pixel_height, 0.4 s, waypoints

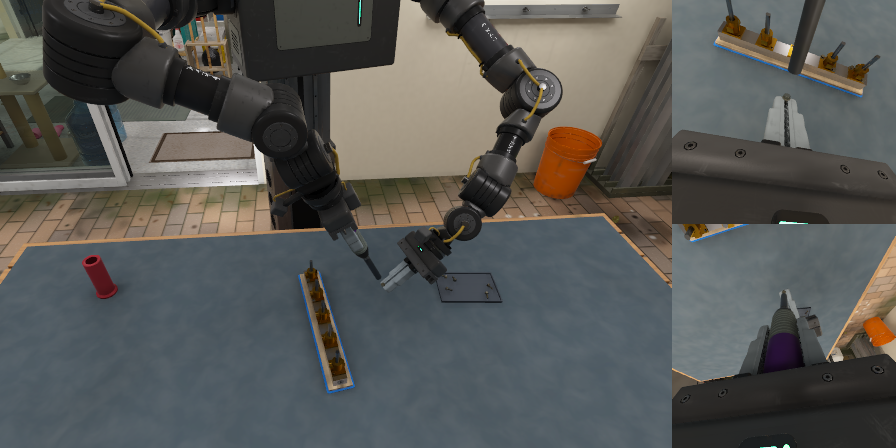R 38 510 579, 40 90 17, -26 -7 96, 31. L 125 683 615, -72 63 -29, -37 0 93, 3. Camera 777, 1 64 77, 100 -1 0

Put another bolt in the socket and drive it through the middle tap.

R352236267500500500469 L387284095499500501497
